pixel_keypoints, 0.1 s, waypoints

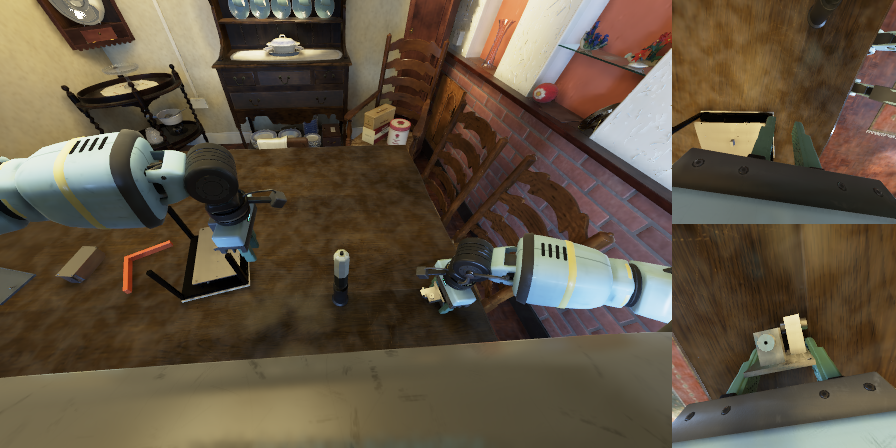R 291 209 634, 0 65 76, -12 -76 64, 58. L -187 58 498, 0 64 76, 6 76 -64, 24. Base. Camera 633, 0 -64 -77

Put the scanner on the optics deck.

R618580500606626505597592495 L397483500414550500417525500 B500500500
